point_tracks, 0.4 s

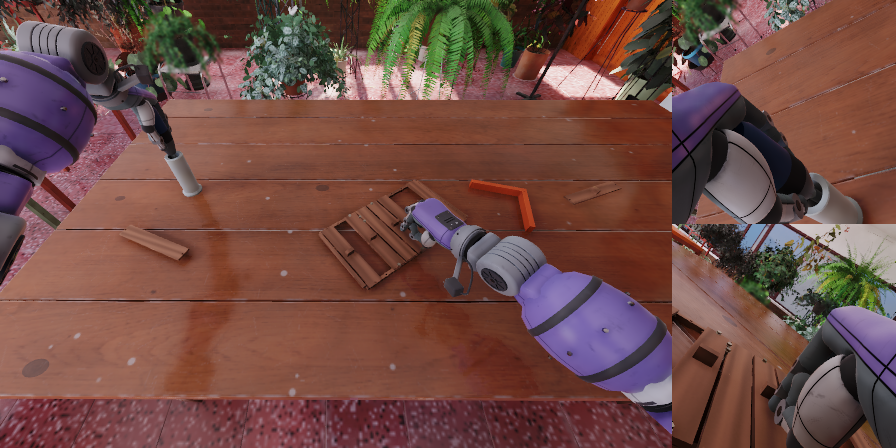R 153 8 584, -27 18 95, -42 -91 5, 0, tips 21 44 81, 18 47 124, 6 44 75, -10 40 66. L -381 -186 585, 3 66 75, 26 72 -65, 27, tips 16 -26 124, 21 -70 125, 3 -68 125, -12 -65 121. Base. Head 0 50. Camera 479, 0 -64 -77
0: (439.3, 215.5, 0.471)
1: (406.4, 230.7, 0.584)
2: (402.5, 222.4, 0.585)
3: (0.021, 0.044, 0.081)
4: (0.018, 0.047, 0.124)
5: (0.006, 0.044, 0.075)
6: (-0.010, 0.040, 0.066)
10: (128.9, 81.1, 0.495)
11: (160.5, 144.5, 0.569)
12: (164.1, 133.4, 0.600)
13: (0.016, -0.026, 0.124)
14: (0.021, -0.070, 0.125)
15: (0.003, -0.068, 0.125)
16: (-0.012, -0.065, 0.121)
base: (0.000, 0.000, 0.000)
head: (0.003, 0.873)

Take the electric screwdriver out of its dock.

0: (439.5, 215.6, 0.470)
1: (406.5, 230.8, 0.584)
2: (402.6, 222.5, 0.585)
3: (0.021, 0.045, 0.081)
4: (0.017, 0.048, 0.125)
10: (126.8, 77.1, 0.490)
11: (159.7, 139.7, 0.569)
12: (162.1, 132.2, 0.590)
13: (0.019, -0.057, 0.113)
14: (0.020, -0.052, 0.120)
15: (0.004, -0.062, 0.123)
